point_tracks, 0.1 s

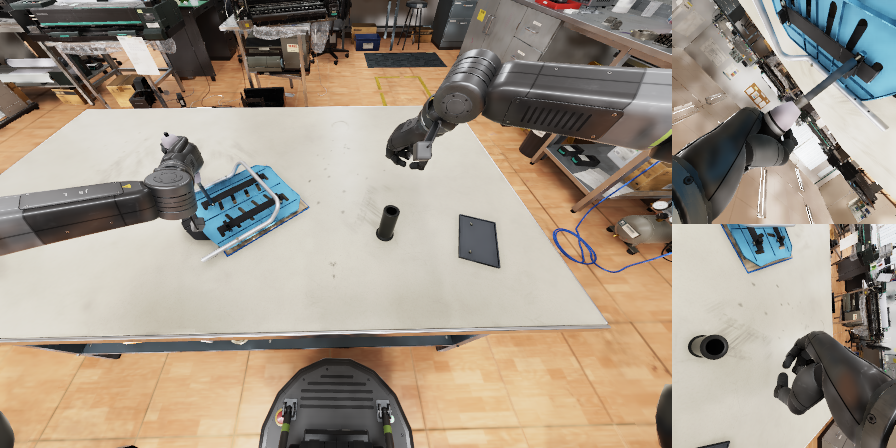R 175 -136 534, 38 44 82, -75 -37 55, 1, tips 18 36 106, 18 59 108, 7 44 74, -10 40 66, -21 39 59. L -415 -164 549, -88 -30 36, -47 62 -63, 0, tips 36 -63 103, 20 -36 70, 5 -34 70, -9 -31 65, -22 -29 64. Base. Camera 1268, 0 -60 -80
0: (401.1, 126.4, 0.437)
1: (412.2, 167.0, 0.529)
2: (404.2, 165.0, 0.540)
3: (0.018, 0.036, 0.106)
4: (0.018, 0.059, 0.108)
5: (0.007, 0.044, 0.074)
6: (-0.010, 0.040, 0.066)
7: (-0.021, 0.039, 0.059)
10: (198.1, 166.3, 0.506)
11: (161.8, 158.0, 0.543)
12: (169.5, 154.4, 0.556)
13: (0.036, -0.063, 0.103)
14: (0.020, -0.036, 0.070)
15: (0.005, -0.034, 0.070)
16: (-0.009, -0.031, 0.065)
17: (-0.022, -0.029, 0.064)
base: (0.000, 0.000, 0.000)

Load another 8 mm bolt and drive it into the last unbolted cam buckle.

0: (401.2, 126.4, 0.436)
1: (412.3, 167.0, 0.529)
2: (404.2, 165.0, 0.540)
4: (0.018, 0.059, 0.107)
10: (197.4, 166.4, 0.506)
11: (161.4, 158.3, 0.543)
12: (169.1, 154.8, 0.556)
13: (0.034, -0.065, 0.102)
14: (0.022, -0.046, 0.054)
15: (0.005, -0.046, 0.059)
16: (-0.010, -0.044, 0.053)
17: (-0.022, -0.040, 0.048)
